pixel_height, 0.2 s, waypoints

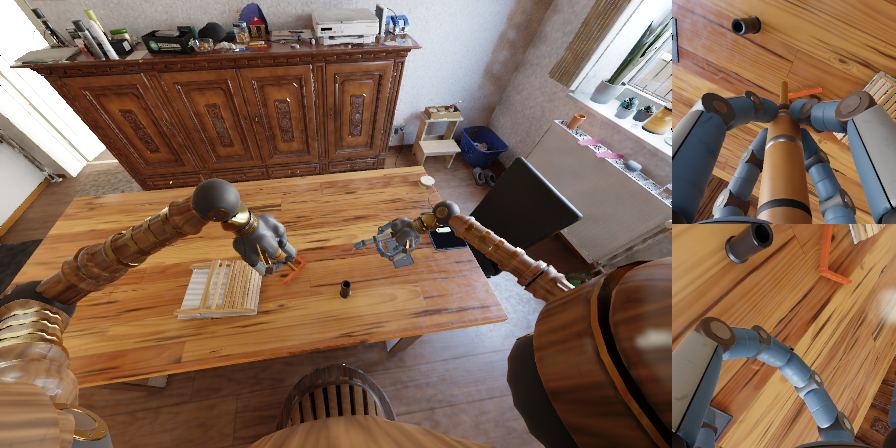R 161 786 491, -68 73 -1, -25 -22 94, 0, tips 0 -7 162, 130 0 169, 0 6 162, -130 0 169. L -161 601 346, 23 96 12, -24 18 -95, 23, tips 0 21 178, 21 0 178, -1 -22 178, -23 0 178. Base. Camera 991, 0 79 61, 100 0 0

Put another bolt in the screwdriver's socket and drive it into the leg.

R365248226490508532500t500501500i501500499m500498499r500500500 L280256390500500500485t499479488i471499482m500531480r530502481 B500500500
